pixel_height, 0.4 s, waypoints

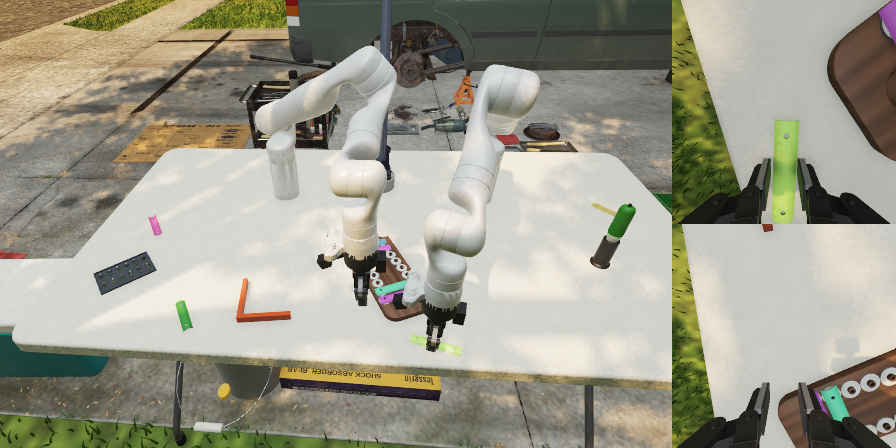R 39 701 621, 4 100 -1, 11 0 99, 29. L 192 763 537, 0 100 1, 30 -1 96, 27. Camera 790, -2 62 78, 100 3 0

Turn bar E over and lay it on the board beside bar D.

R379307070500521499499 L448335046499500500502
